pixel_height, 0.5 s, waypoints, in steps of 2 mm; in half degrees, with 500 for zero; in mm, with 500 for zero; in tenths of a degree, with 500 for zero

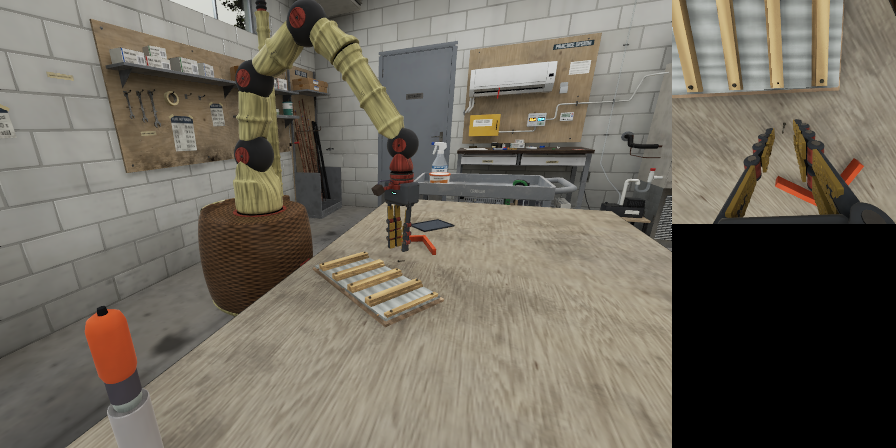R 176 318 827, 0 100 0, -51 0 86, 30. Base. Camera 1141, -1 29 96, 100 3 0

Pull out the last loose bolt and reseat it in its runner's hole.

R399241412500547500481
